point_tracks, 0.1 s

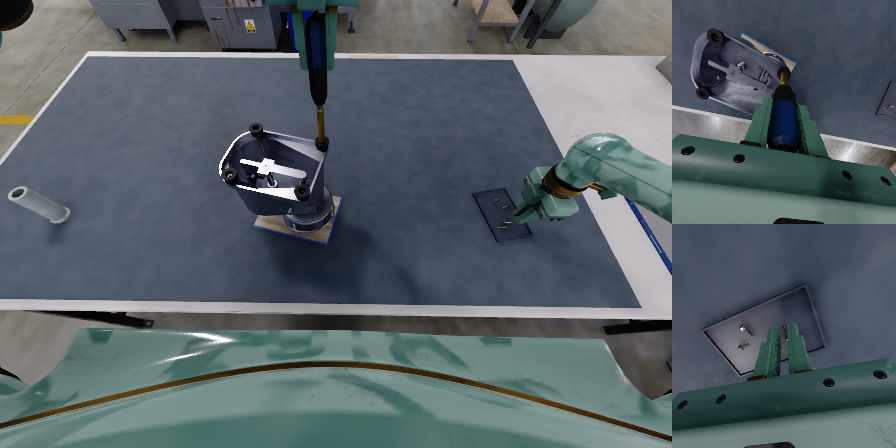R 454 -20 631, 0 47 88, 1 88 -47, 10. L -28 -244 378, 0 46 89, 100 1 0, 28. Base. Head 1 62. Camera 1350, 0 -46 -89
0: (556.5, 185.9, 0.525)
1: (517.3, 209.8, 0.638)
2: (521.4, 220.3, 0.624)
10: (309.3, -59.1, 0.272)
11: (332.2, 58.0, 0.378)
12: (300.1, 57.6, 0.378)
base: (0.000, 0.000, 0.000)
head: (0.020, 1.087)

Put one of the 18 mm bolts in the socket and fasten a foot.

0: (556.6, 185.9, 0.525)
1: (517.3, 209.8, 0.638)
2: (521.5, 220.3, 0.624)
10: (309.7, -54.3, 0.275)
11: (329.1, 60.5, 0.381)
12: (303.8, 60.3, 0.381)
